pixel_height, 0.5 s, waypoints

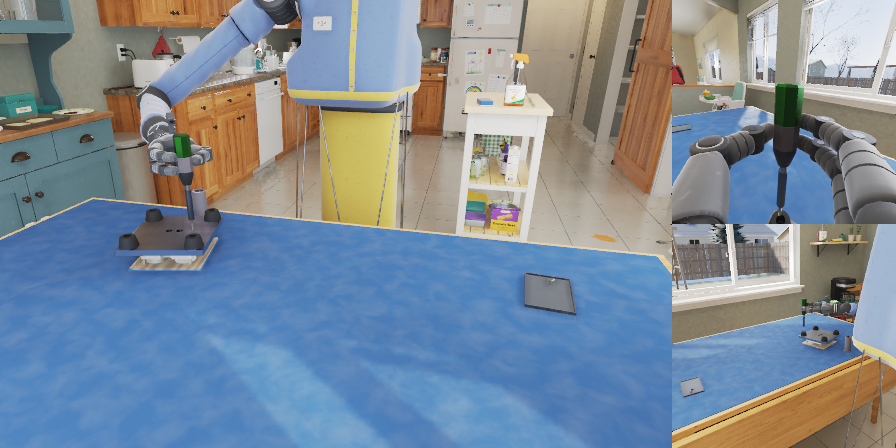R -330 264 1009, 47 0 -88, -88 0 -47, 25, tips 0 -22 174, 15 26 179, -15 26 179. Base. Camera 522, 0 38 93, 100 0 0

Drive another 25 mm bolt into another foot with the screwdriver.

R192163251500500501486t500529485i500474491m500477492 B500499500
